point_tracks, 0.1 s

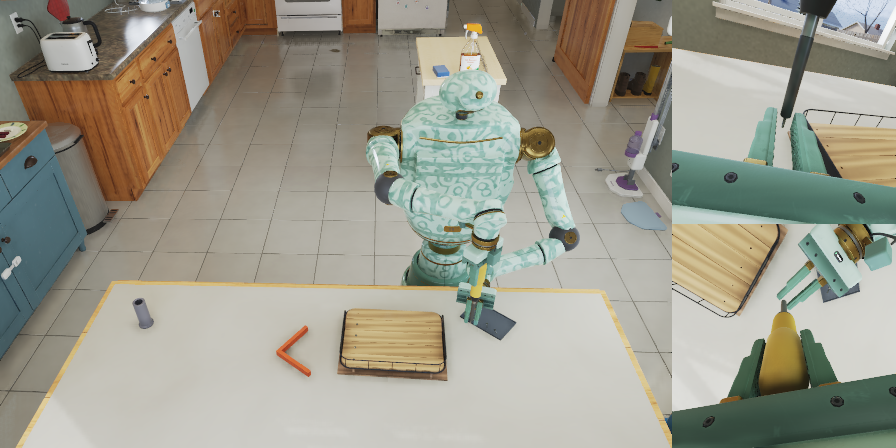R 387 145 1465, 4 80 60, 75 -42 51, 34. L 396 278 1577, -33 62 -71, -94 -17 29, 16. Base. Camera 1305, -4 -80 -60
0: (483.1, 242.2, 1.393)
1: (471.2, 281.2, 1.452)
2: (483.5, 271.9, 1.479)
10: (476.4, 289.2, 1.663)
11: (464.2, 316.7, 1.582)
12: (476.7, 319.5, 1.572)
base: (0.000, 0.000, 0.000)

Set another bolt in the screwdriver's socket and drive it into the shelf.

0: (483.6, 240.4, 1.389)
1: (475.6, 276.6, 1.457)
2: (480.2, 273.1, 1.467)
10: (476.7, 288.5, 1.667)
11: (464.6, 316.0, 1.587)
12: (477.0, 318.7, 1.576)
